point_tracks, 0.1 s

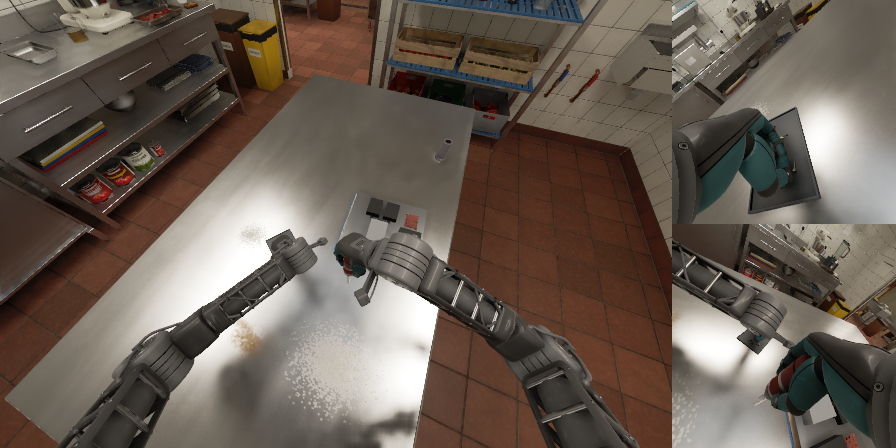R 35 106 561, 1 55 83, -60 -66 45, 27, tips 15 25 124, 24 66 125, 6 67 125, -10 43 56. L -156 106 776, -1 52 86, 69 62 -37, 0, tips 17 -39 106, 19 -52 108, 7 -44 74, -10 -40 66. Base. Head 0 58. Camera 1476, 0 -52 -85
0: (351.4, 242.1, 0.461)
1: (354.9, 272.3, 0.551)
2: (343.1, 258.3, 0.572)
3: (0.015, 0.025, 0.124)
4: (0.024, 0.066, 0.125)
5: (0.006, 0.067, 0.125)
6: (-0.010, 0.043, 0.056)
10: (283.4, 237.8, 0.674)
11: (291.8, 255.6, 0.773)
12: (288.2, 251.7, 0.780)
13: (0.017, -0.039, 0.106)
14: (0.019, -0.052, 0.108)
15: (0.007, -0.044, 0.074)
16: (-0.010, -0.040, 0.066)
base: (0.000, 0.000, 0.000)
head: (0.001, 1.019)

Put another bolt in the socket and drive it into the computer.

0: (351.3, 241.7, 0.460)
1: (352.9, 269.8, 0.553)
2: (344.9, 260.1, 0.568)
3: (0.018, 0.056, 0.113)
4: (0.021, 0.050, 0.120)
5: (0.006, 0.054, 0.120)
10: (283.4, 237.6, 0.674)
11: (291.8, 255.5, 0.773)
12: (288.2, 251.6, 0.780)
13: (0.018, -0.043, 0.104)
14: (0.020, -0.049, 0.106)
15: (0.007, -0.044, 0.071)
16: (-0.010, -0.040, 0.063)
